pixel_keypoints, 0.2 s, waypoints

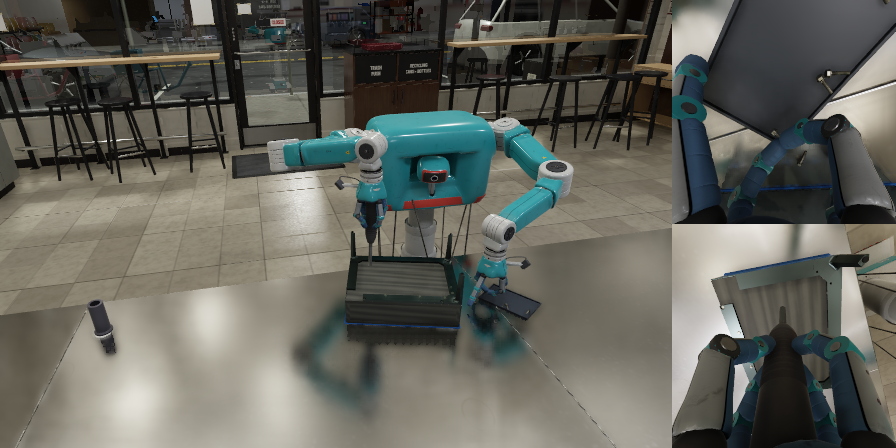R 97 -4 1205, 3 89 45, 87 -25 43, 25, tips 0 -19 122, 18 0 122, 0 19 122, -19 0 122. L 449 204 1286, 3 89 45, 58 35 -73, 0, tips 0 5 111, 80 0 119, 0 -6 111, -83 0 119. Base. Camera 793, -3 -89 -45

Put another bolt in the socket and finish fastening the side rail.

R534436500529498503538494497t500525485i466503475m499463471r534503476 L656548499t500496497i495500502m500507495r498500499 B500500500
